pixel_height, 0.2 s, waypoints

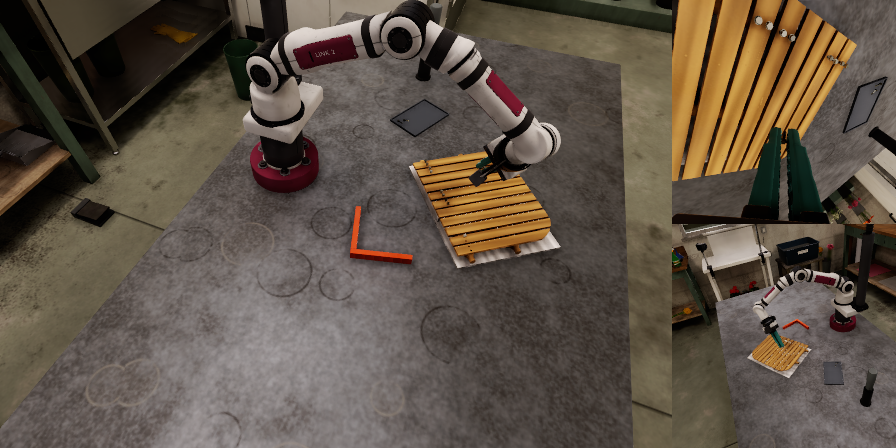R 335 653 663, 0 81 58, -49 -51 71, 6. Camera 745, 0 79 61, 100 0 0

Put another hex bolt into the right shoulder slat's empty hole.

R482184092491476480494
